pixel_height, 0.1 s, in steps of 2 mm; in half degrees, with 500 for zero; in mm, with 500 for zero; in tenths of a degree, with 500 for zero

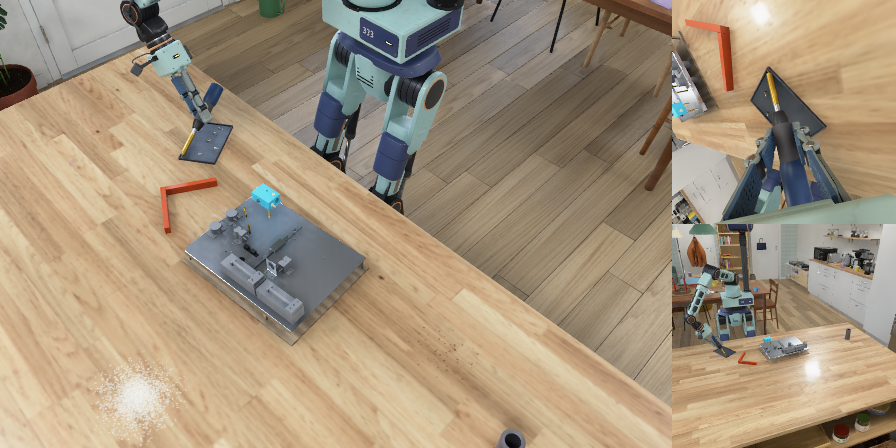R -346 944 1190, 43 83 -36, -58 56 60, 29. Base. Camera 1765, 0 75 66, 100 0 0

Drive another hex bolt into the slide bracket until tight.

R200113411499503497471
